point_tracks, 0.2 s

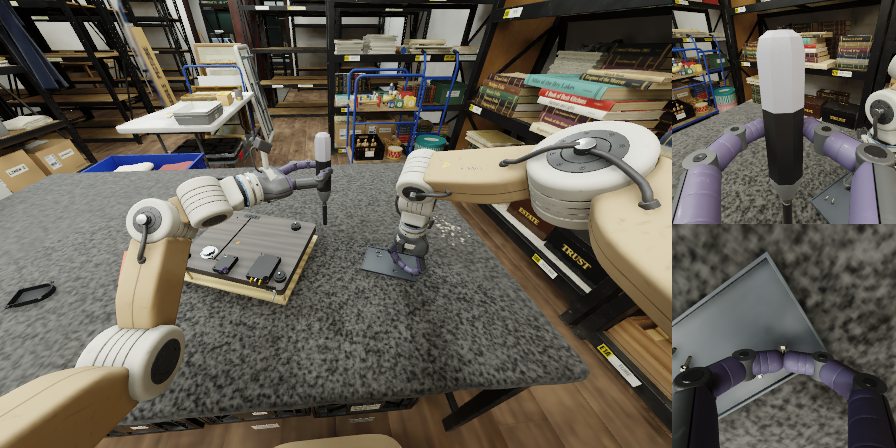R 189 127 615, 8 76 64, 62 47 -63, 0, tips 0 -8 130, 0 6 131. L -33 -122 491, 77 -37 51, 63 48 -61, 25, tips 0 21 145, 0 -21 146. Base. Head -4 39. Camera 1259, 0 -77 -63
0: (409.8, 237.6, 0.538)
1: (400.8, 267.0, 0.622)
2: (406.7, 271.4, 0.609)
3: (0.000, -0.008, 0.130)
4: (0.000, 0.006, 0.131)
10: (269.4, 182.7, 0.430)
11: (326.3, 171.1, 0.478)
12: (314.1, 164.2, 0.505)
13: (0.000, 0.021, 0.145)
14: (0.000, -0.021, 0.146)
base: (0.000, 0.000, 0.000)
head: (-0.076, 0.682)

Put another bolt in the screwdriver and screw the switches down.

0: (409.4, 239.4, 0.541)
1: (400.2, 267.3, 0.627)
2: (406.0, 271.7, 0.615)
3: (0.000, -0.006, 0.129)
4: (0.000, 0.002, 0.128)
10: (269.7, 183.0, 0.430)
11: (324.3, 170.2, 0.483)
12: (316.2, 165.7, 0.501)
13: (0.000, -0.008, 0.132)
14: (0.000, 0.024, 0.117)
head: (-0.079, 0.683)
